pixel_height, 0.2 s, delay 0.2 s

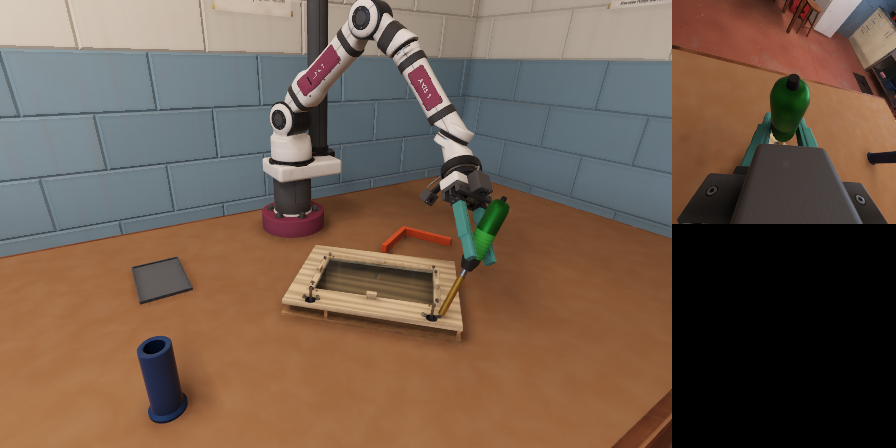R 229 275 512, 2 59 -80, -87 -38 -30, 32. Camera 426, 1 40 91, 100 -2 0

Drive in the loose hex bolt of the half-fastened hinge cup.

R479245165498505499468
